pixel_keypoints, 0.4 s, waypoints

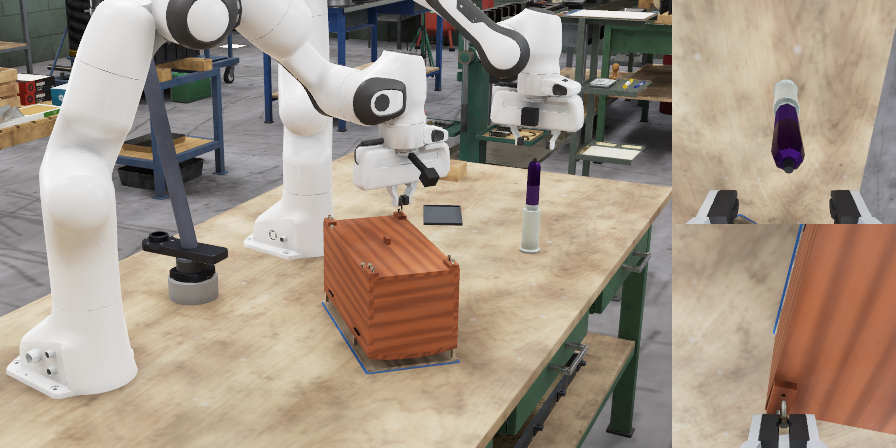R 126 -48 1870, 1 95 32, -87 16 -46, 6. L 437 -181 2132, 1 95 31, 86 15 -49, 56. Camera 757, -1 -95 -32

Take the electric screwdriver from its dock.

R565373500568462499559464501 L699295501713379500680373500
